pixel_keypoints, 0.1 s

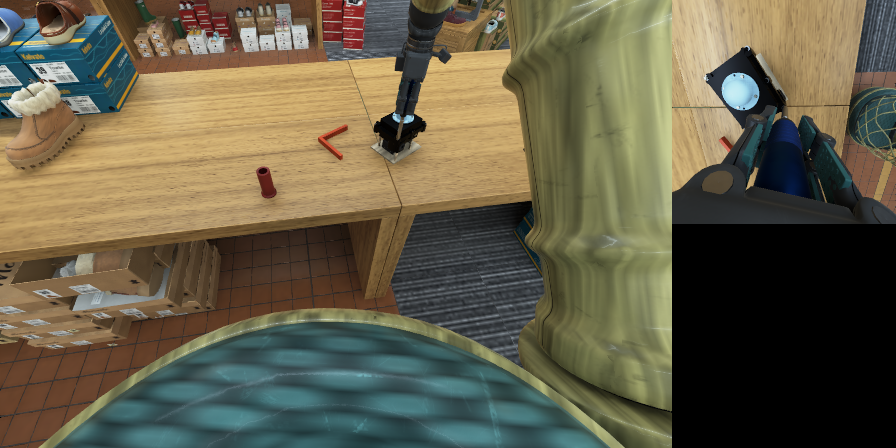R 197 -340 789, -2 57 82, -16 81 -57, 31. Base. Camera 656, 0 -59 -81

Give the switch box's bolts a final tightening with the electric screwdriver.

R579253502568316490568323513 B500500500
